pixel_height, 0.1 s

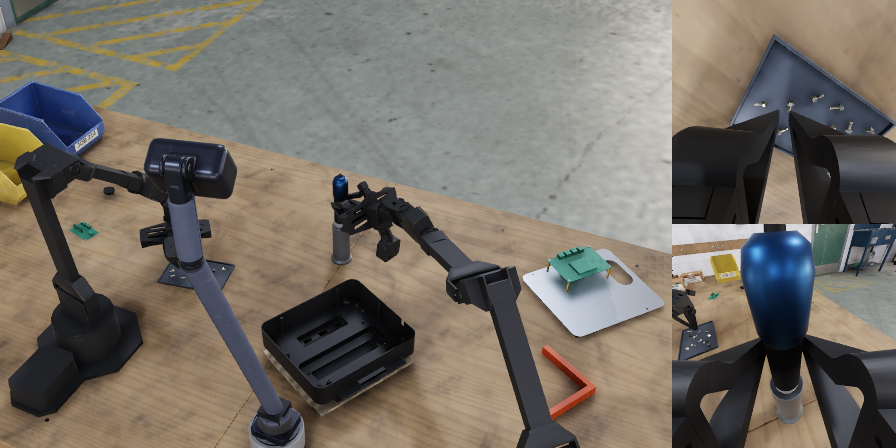R -10 1125 1463, -66 34 67, 71 0 70, 29. L -367 1254 1414, 0 100 0, 98 0 22, 9. Camera 1282, -1 63 78, 100 2 0

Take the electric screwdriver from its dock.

R339199165499501501495 L180263028500500500500
